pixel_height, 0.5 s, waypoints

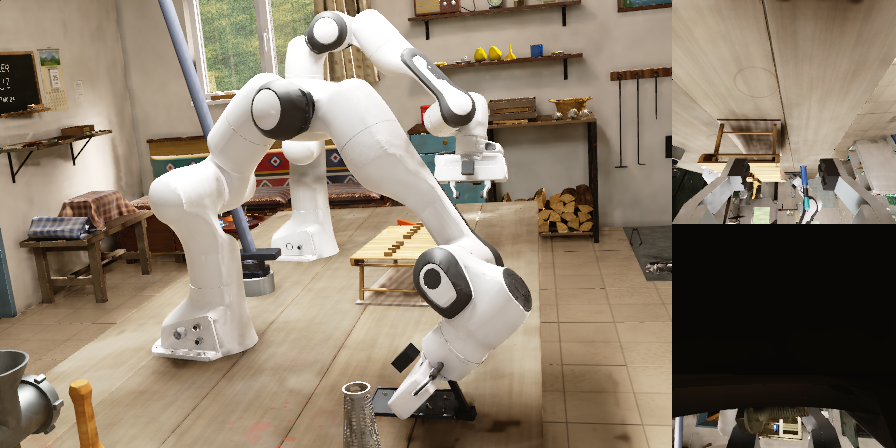R 52 559 1166, -65 70 28, -39 0 -92, 6. L 335 415 2103, -15 91 -39, 94 0 -35, 60. Camera 579, -2 22 98, 100 9 0

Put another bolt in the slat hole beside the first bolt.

R403284182529466485494
